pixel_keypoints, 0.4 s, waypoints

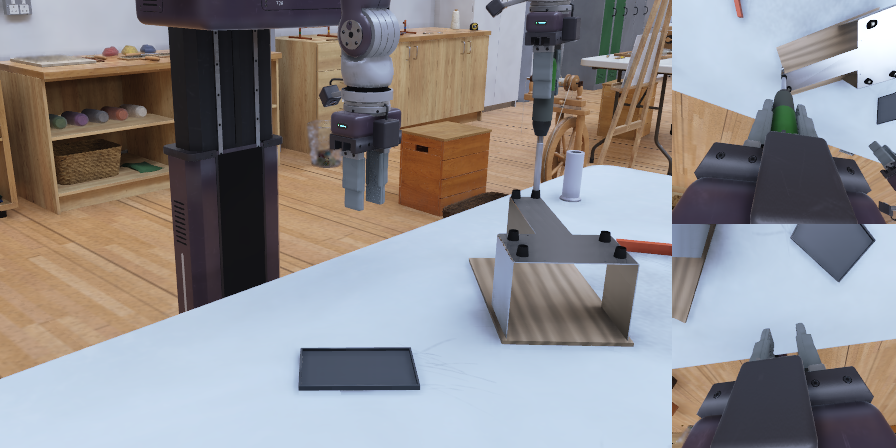R 41 -37 1008, -1 95 32, -69 22 -69, 34. L 344 -221 1177, 3 95 30, -51 27 -81, 32. Base. Camera 1231, 1 -95 -32

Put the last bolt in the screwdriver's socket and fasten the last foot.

R530332500540453500515465500 L711185496704301500710297493 B500501500
